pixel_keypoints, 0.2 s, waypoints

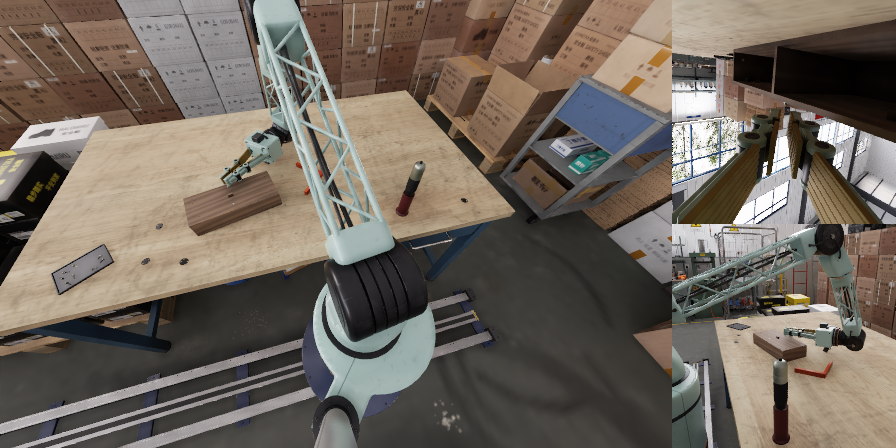R -391 -167 814, -50 73 -47, 86 39 -32, 11. Base. Camera 668, 0 -57 -82

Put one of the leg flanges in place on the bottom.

R406394462379427485394435473 B500500500
